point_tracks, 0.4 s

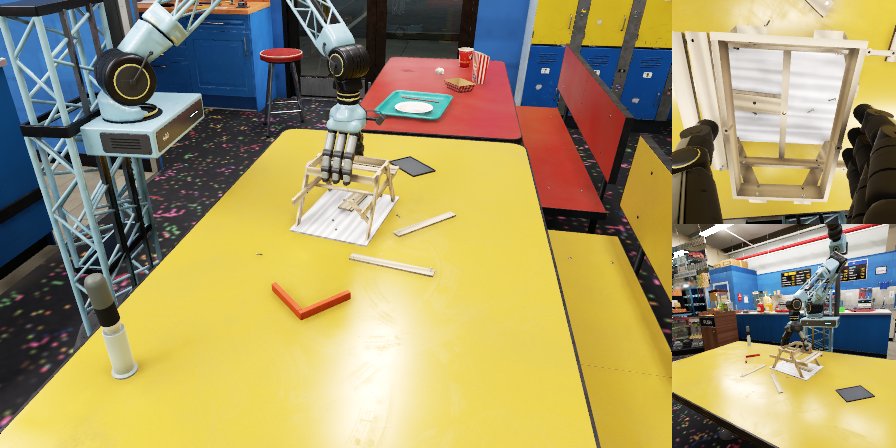R 34 -169 1452, 1 87 49, -38 46 -80, 152, tips 0 -91 176, 30 89 178, 0 89 178, -30 89 178. Base. Camera 729, -1 -87 -49
0: (347.3, 121.4, 1.393)
1: (357.9, 152.1, 1.521)
2: (335.6, 174.6, 1.383)
3: (0.000, -0.091, 0.176)
4: (0.030, 0.089, 0.178)
5: (0.000, 0.089, 0.178)
6: (-0.030, 0.089, 0.178)
base: (0.000, 0.000, 0.000)

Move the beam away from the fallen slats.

0: (347.3, 121.3, 1.393)
1: (356.5, 153.3, 1.513)
2: (337.1, 173.0, 1.392)
3: (0.000, -0.077, 0.175)
4: (0.030, 0.074, 0.177)
5: (0.000, 0.075, 0.178)
6: (-0.030, 0.074, 0.178)
